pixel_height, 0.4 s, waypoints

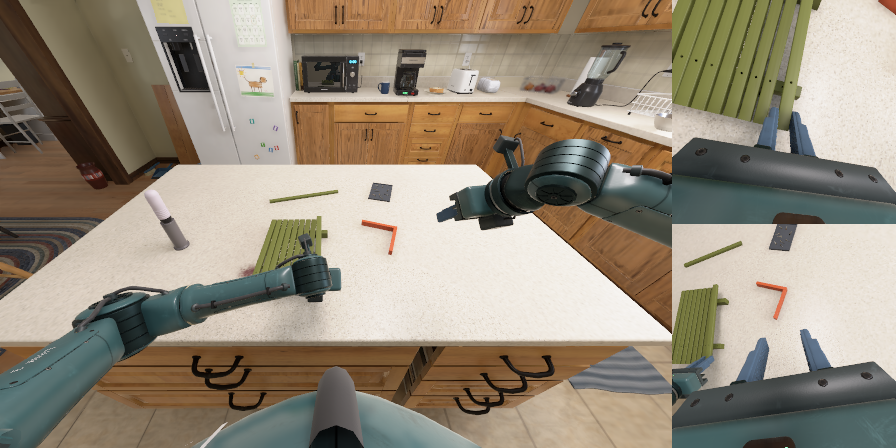R 248 279 376, -11 76 64, 99 0 17, 45. L -48 486 358, -3 84 55, 100 1 5, 17. Base. Head 0 39. Camera 542, 0 63 78, 100 0 0

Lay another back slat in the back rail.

R453214262 L317284046500499499492 B500500500
